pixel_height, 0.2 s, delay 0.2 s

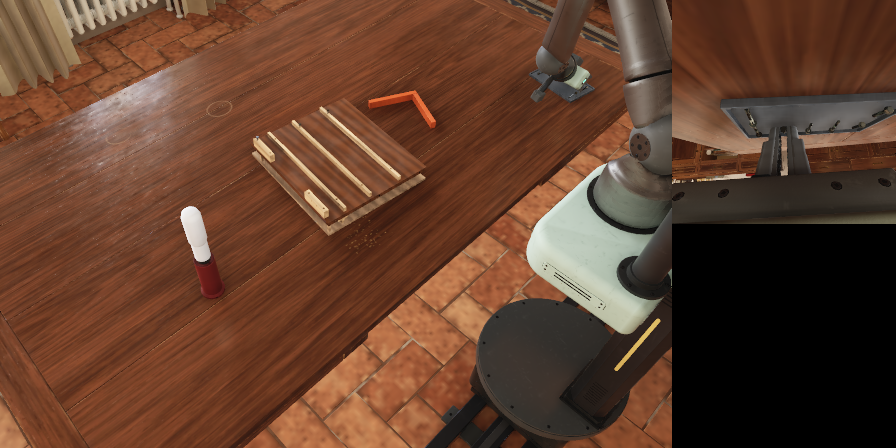R 639 944 1271, 57 66 49, -65 0 76, 6. Base. Camera 963, 0 77 63, 100 0 0

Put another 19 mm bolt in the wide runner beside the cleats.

R575077029500500500494 B500500500
